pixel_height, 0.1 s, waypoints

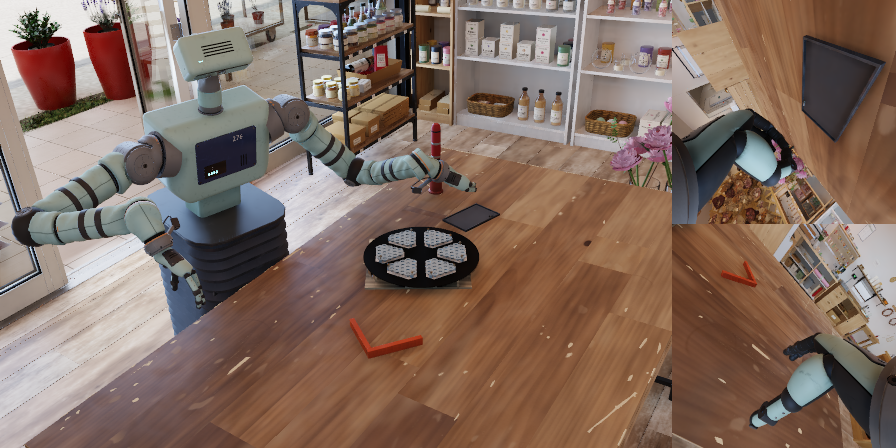R -393 859 1279, 1 100 0, 75 -1 -67, 81, tips 13 -11 103, 18 87 105, 3 89 105. L 333 915 1859, 47 48 74, -78 -16 60, 0, tips 15 -34 90, 16 -45 91, 6 -36 57. Base. Camera 1007, -3 48 88, 100 7 0

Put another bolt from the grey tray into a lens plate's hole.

R187294148t500500500i500501499m500500500 L459185092500517500500t500499500i500502499m500500500 B500500500
